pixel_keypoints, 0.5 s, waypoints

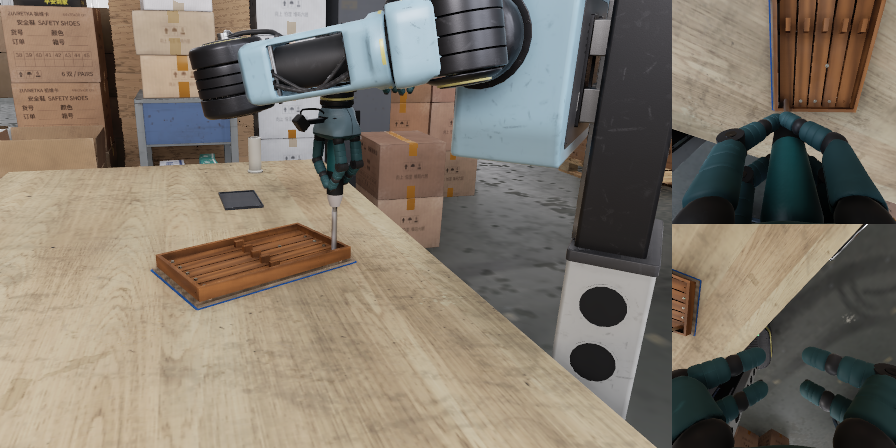R 141 -289 1269, -2 95 32, 50 -27 82, 30, tips 19 -23 109, 19 23 109, -19 23 109, -19 -23 109. L 2 -80 1016, 0 94 33, -63 -25 74, 0, tips 22 2 128, 19 -8 132, -19 1 128, -19 10 133. Base. Camera 411, 2 -95 -32

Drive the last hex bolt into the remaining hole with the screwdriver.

R563228501555311498565308503t500500500i500500500m500500500r500500500 L499324496497422496504425496t497494497i500520489m500511494r500477488 B500500500
